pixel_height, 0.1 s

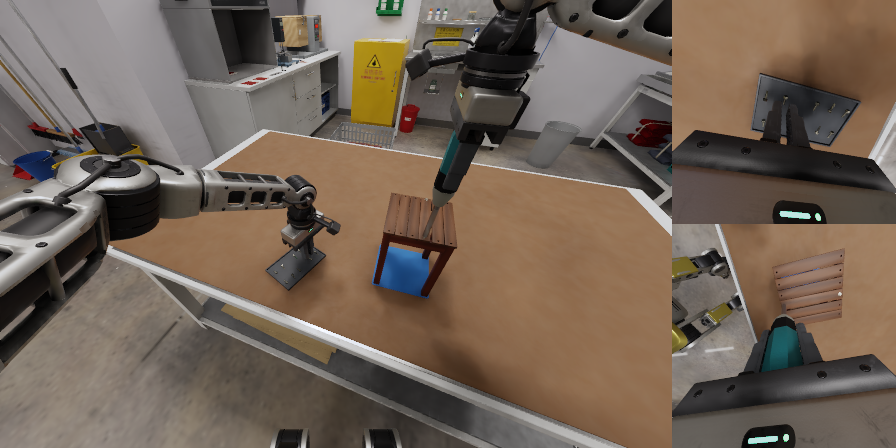R 177 185 301, -1 100 -1, 28 1 96, 34. L -81 499 400, 0 100 0, -61 0 -80, 9. Base. Head 0 44. Camera 529, 0 70 72, 100 0 0

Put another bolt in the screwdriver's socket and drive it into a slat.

R449175341500500500467 L306251030500500500501 B500500500
